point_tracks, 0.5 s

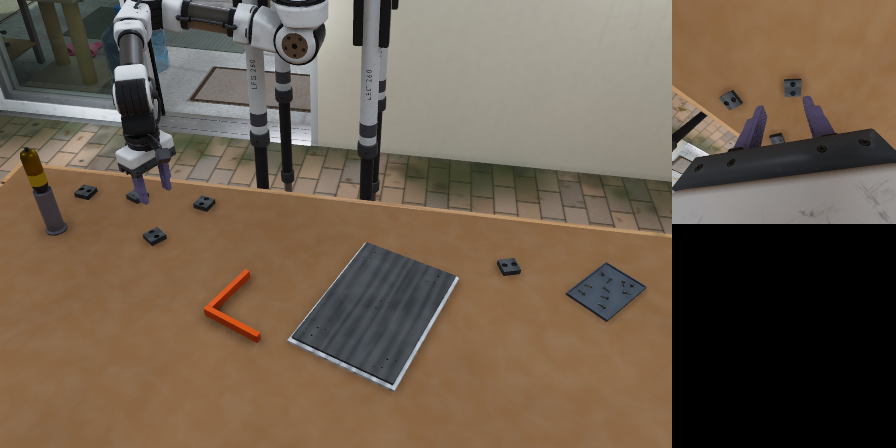R -387 -71 1287, -1 76 64, -59 52 -62, 52. Base. Camera 1671, 1 -77 -64
0: (143.0, 142.3, 1.210)
1: (166.9, 182.0, 1.309)
2: (141.0, 198.2, 1.265)
base: (0.000, 0.000, 0.000)

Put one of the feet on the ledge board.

0: (139.6, 176.8, 1.262)
1: (164.5, 213.8, 1.358)
2: (136.0, 227.9, 1.320)
base: (0.000, 0.000, 0.001)
